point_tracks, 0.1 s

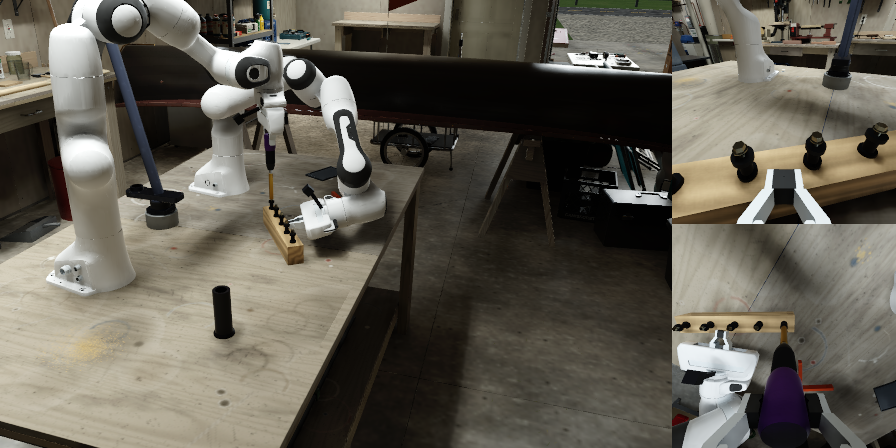R -199 -257 1735, -2 92 39, -32 -38 87, 34. L -128 0 1686, -97 22 -6, -15 -40 91, 0. Camera 1511, 2 -92 -40
0: (268.1, 98.0, 1.688)
1: (271.1, 140.2, 1.711)
2: (267.2, 135.8, 1.758)
10: (331.2, 214.1, 1.694)
11: (291.2, 221.7, 1.695)
12: (291.7, 224.4, 1.677)

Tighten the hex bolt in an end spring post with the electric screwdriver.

0: (268.1, 98.6, 1.689)
1: (270.8, 140.3, 1.716)
2: (267.6, 136.7, 1.755)
10: (331.2, 214.5, 1.695)
11: (291.2, 222.3, 1.696)
12: (291.7, 225.0, 1.678)
